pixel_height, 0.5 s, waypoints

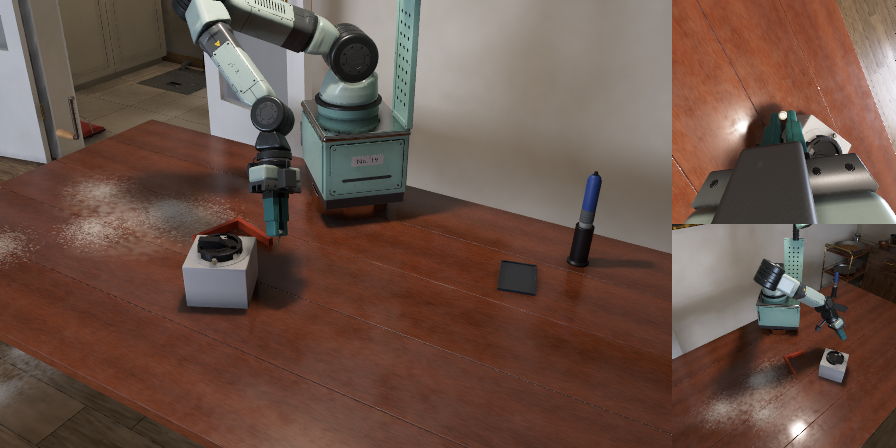R -110 668 1162, 5 83 -55, -70 -37 -61, 11. Camera 820, 0 49 87, 100 -1 0

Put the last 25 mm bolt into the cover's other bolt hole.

R233215149510565467489
